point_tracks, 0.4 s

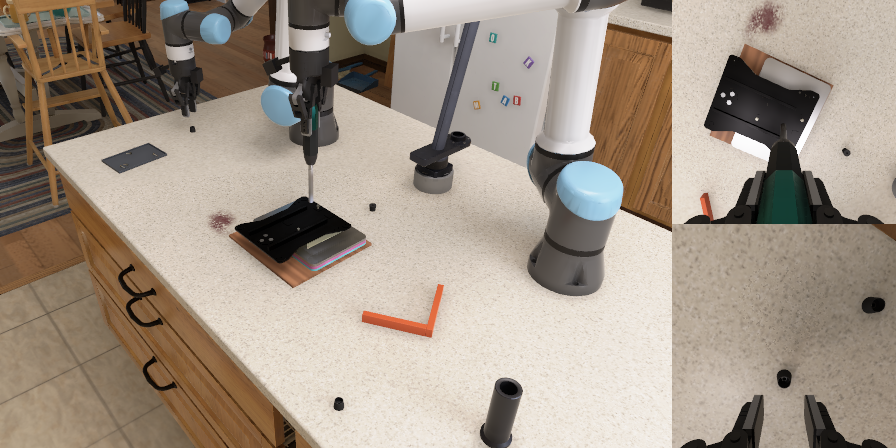R -437 -349 1702, 0 82 57, 34 -53 78, 32. L -51 -208 1149, -1 83 56, 41 -51 76, 28. Camera 761, 1 -82 -57
0: (181.7, 65.8, 1.634)
1: (182.9, 108.8, 1.682)
2: (192.4, 102.2, 1.722)
10: (308.4, 60.2, 1.081)
11: (314.6, 114.8, 1.167)
12: (303.9, 123.9, 1.131)

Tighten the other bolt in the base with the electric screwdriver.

0: (181.8, 65.8, 1.634)
1: (183.0, 108.8, 1.682)
2: (192.4, 102.2, 1.722)
10: (316.7, 54.4, 1.110)
11: (319.2, 110.5, 1.185)
12: (315.0, 114.1, 1.170)
